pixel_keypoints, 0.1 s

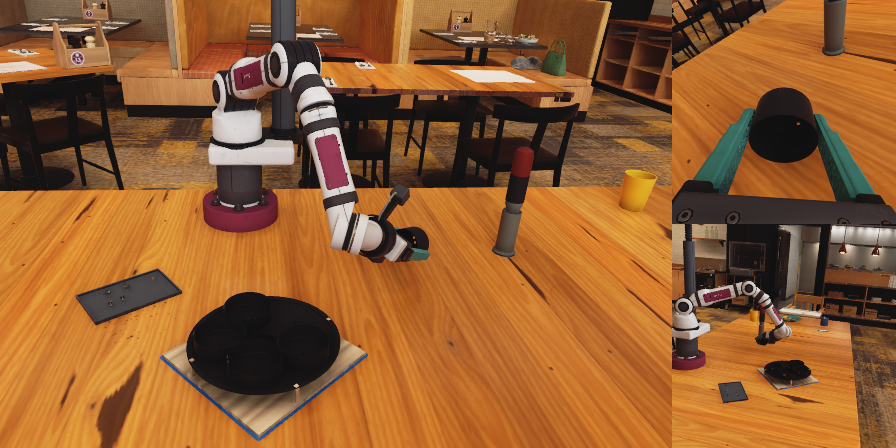R 139 37 966, 49 10 86, 68 58 -45, 61. Camera 519, 4 -90 -44

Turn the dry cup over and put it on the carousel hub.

R537507458547509462569553467
